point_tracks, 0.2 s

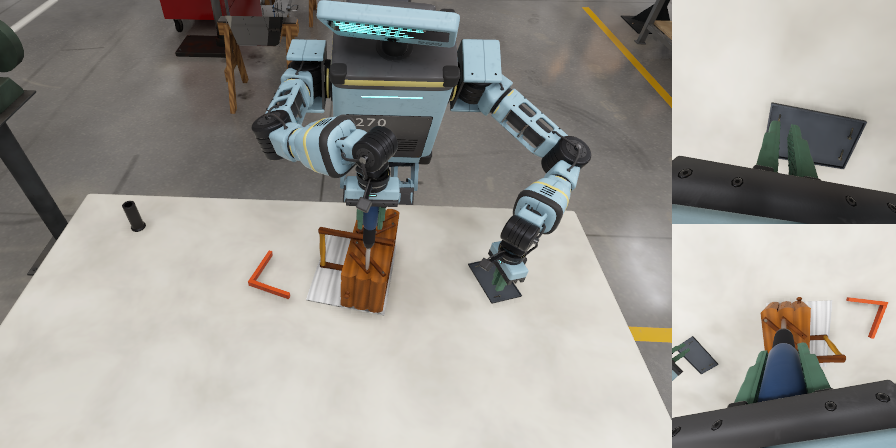R 78 -2 1023, 1 70 72, -100 -3 4, 34. L 452 167 1237, 1 70 72, -23 -70 68, 11. Base. Camera 1823, 0 -70 -71
0: (371.7, 182.1, 0.937)
1: (380.8, 222.2, 1.022)
2: (357.3, 221.6, 1.024)
10: (509.1, 255.2, 1.151)
11: (494.5, 278.7, 1.248)
12: (499.9, 287.5, 1.227)
base: (0.000, 0.000, 0.000)

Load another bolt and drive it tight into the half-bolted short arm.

0: (371.8, 182.4, 0.938)
1: (373.4, 222.3, 1.023)
2: (364.5, 222.0, 1.024)
10: (509.3, 256.0, 1.152)
11: (494.8, 279.4, 1.249)
12: (500.2, 288.2, 1.227)
